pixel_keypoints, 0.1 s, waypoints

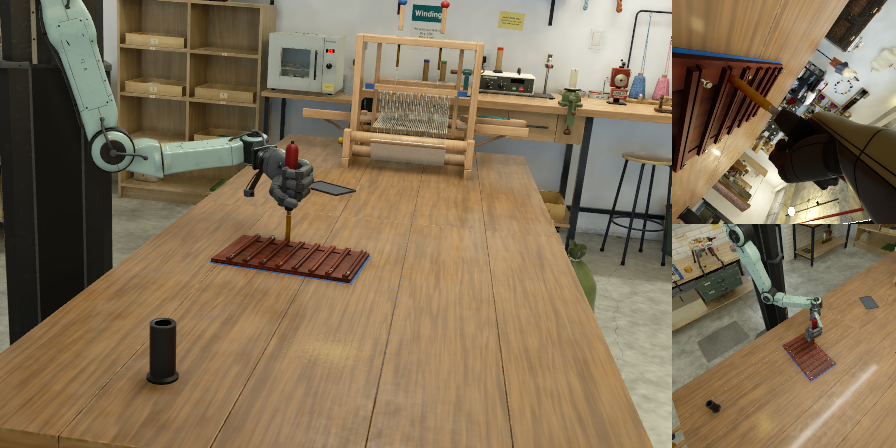R -113 -65 1710, -13 34 -93, 98 20 -7, 0, tips 44 78 122, 27 51 78, 7 49 78, -13 43 74. Base. Camera 566, 7 -96 -28

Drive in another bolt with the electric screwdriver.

R445433506430452506439450505t497507495i501504488m499502495r499506488 B500500500
